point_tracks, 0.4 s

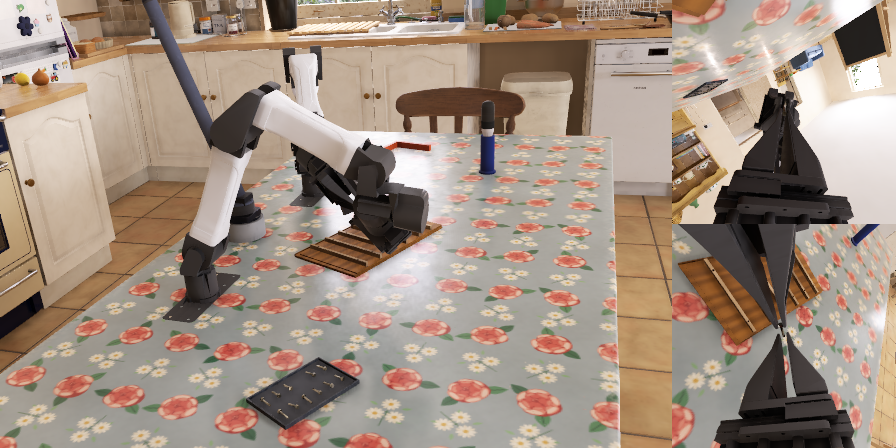R 74 -10 1333, 24 28 93, 73 -68 2, 8. L 59 -25 1353, 52 54 -66, 74 -68 2, 6. Camera 1389, -7 -92 -38
0: (360.1, 199.1, 1.221)
1: (367.1, 222.9, 1.333)
2: (377.7, 213.1, 1.333)
10: (333.5, 180.2, 1.432)
11: (369.4, 206.0, 1.353)
12: (359.8, 214.9, 1.353)

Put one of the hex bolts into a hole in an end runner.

0: (359.7, 198.7, 1.221)
1: (364.8, 224.0, 1.333)
2: (378.5, 211.2, 1.334)
10: (333.5, 180.4, 1.431)
11: (368.8, 207.0, 1.352)
12: (360.4, 214.7, 1.352)
